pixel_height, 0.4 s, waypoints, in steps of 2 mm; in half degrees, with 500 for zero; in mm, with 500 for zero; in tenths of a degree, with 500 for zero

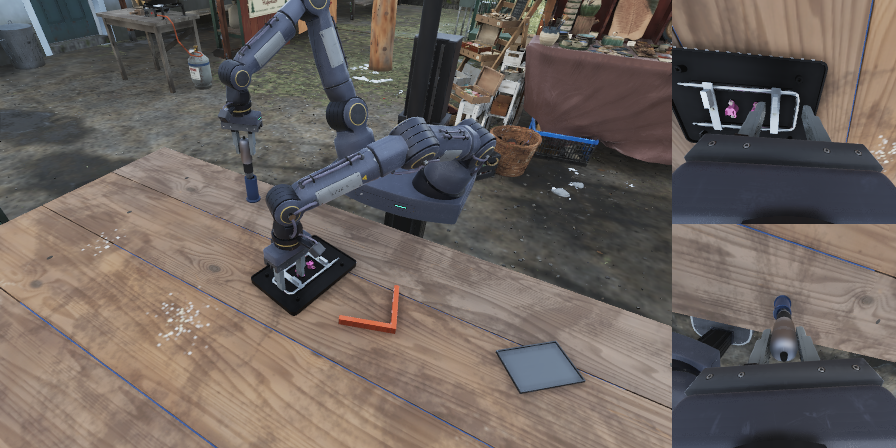R -266 530 1019, 0 100 1, -99 0 17, 34. L -96 669 619, 0 100 1, -67 1 -74, 53. Base. Camera 1474, 1 63 78, 100 -2 0

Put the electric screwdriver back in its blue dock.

R245151469500500500466 L290277402500500500500 B500500500
